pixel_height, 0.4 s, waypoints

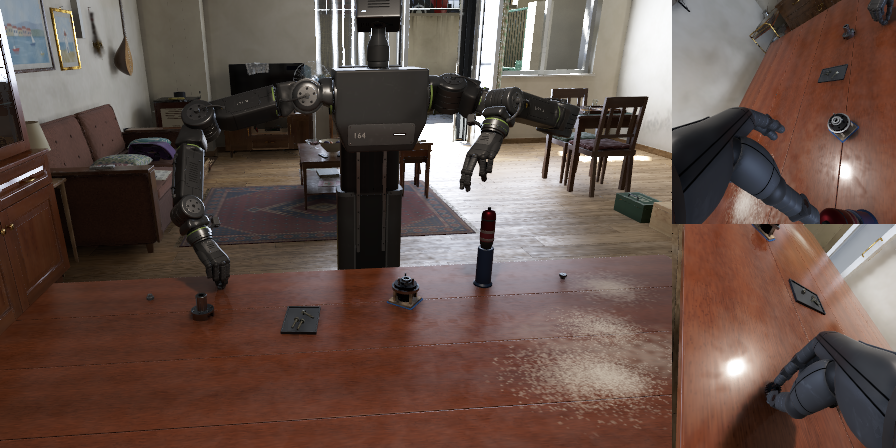R -304 566 1165, 0 100 0, 75 0 -66, 2, tips 13 27 104, 14 47 105, 5 37 56, -8 35 50, -18 34 45. L 324 304 1150, 0 100 0, 65 0 76, 81, tips 13 10 103, 20 -89 104, 5 -90 105, -8 -33 56, -18 -33 50. Base. Camera 582, 0 33 94, 100 1 0

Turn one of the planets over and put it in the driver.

R219277029500500500498t501505498i501496499m500500500r500500500l500500500 L474181279500500500499t500500500i499501500m500500500r500500500l500500500 B500500500
